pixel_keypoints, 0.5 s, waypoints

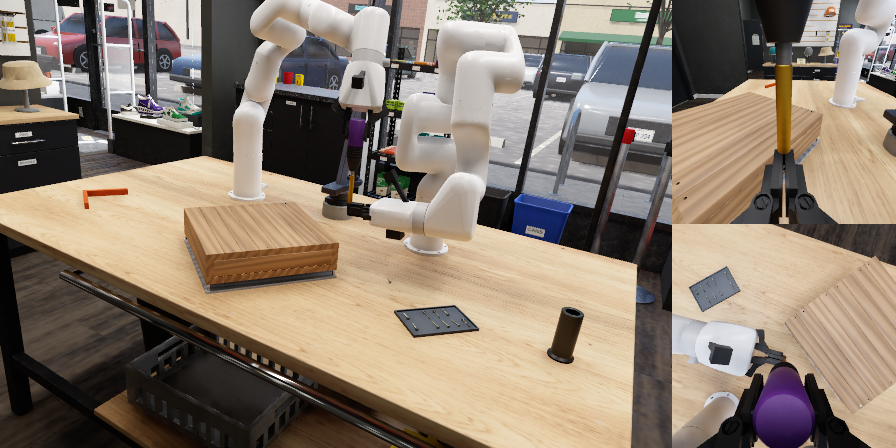R 49 -221 1149, -15 99 -3, -98 -14 16, 36. L 53 -35 1201, -90 -14 42, 44 -27 85, 2. Camera 522, 9 -94 -34

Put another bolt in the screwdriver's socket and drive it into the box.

R528282499524357502516356497 L567487500521476497519478503
